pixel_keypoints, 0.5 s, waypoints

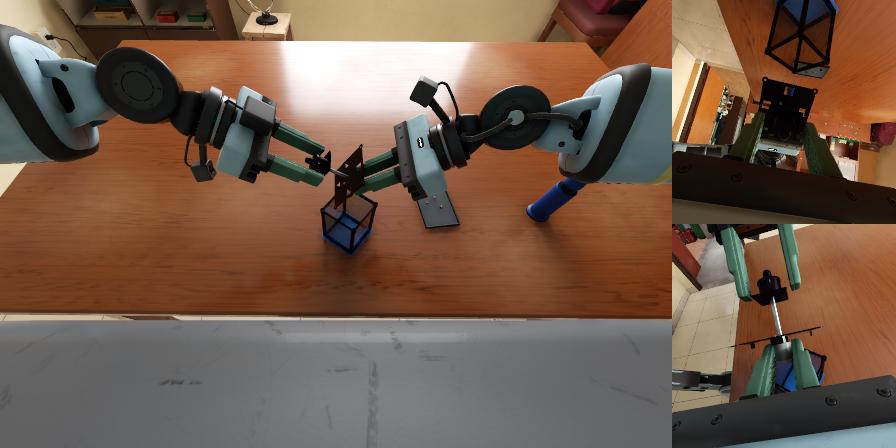R 37 -69 424, -84 27 48, 0 -87 50, 19. L -32 -89 389, 84 27 47, 1 -87 50, 46. Base. Head 0 60. Camera 1278, 0 -50 -87

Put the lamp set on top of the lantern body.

R598388500523444506522423494 L403360520485390516483439517 E499499
